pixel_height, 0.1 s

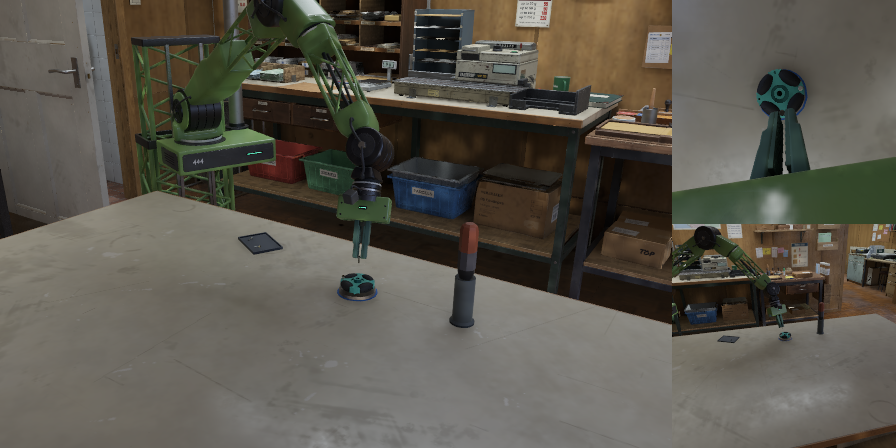R 51 540 1213, -10 90 -42, -98 -1 20, 6. Base. Camera 599, 0 35 94, 100 0 0

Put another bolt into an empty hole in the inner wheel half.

R358261056500500500494 B500500500
